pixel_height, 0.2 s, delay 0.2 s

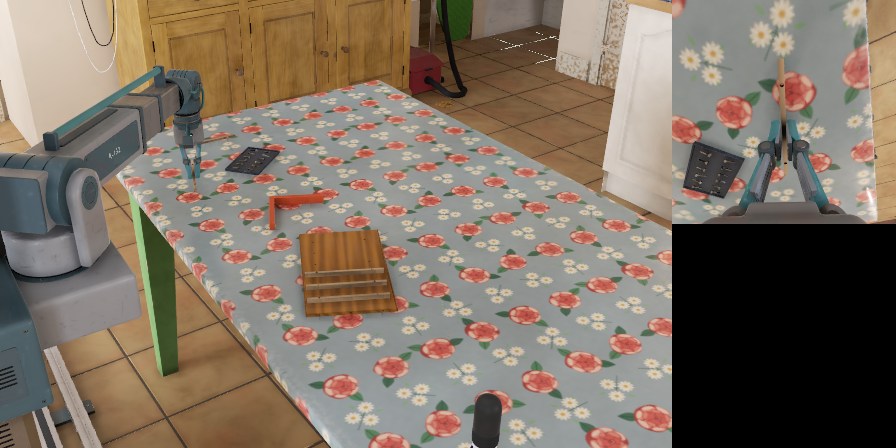R -372 860 1778, 0 100 0, -98 0 -20, 5. Base. Camera 914, -1 50 87, 100 2 0

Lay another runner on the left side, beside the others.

R219178067500466500495 B500500500
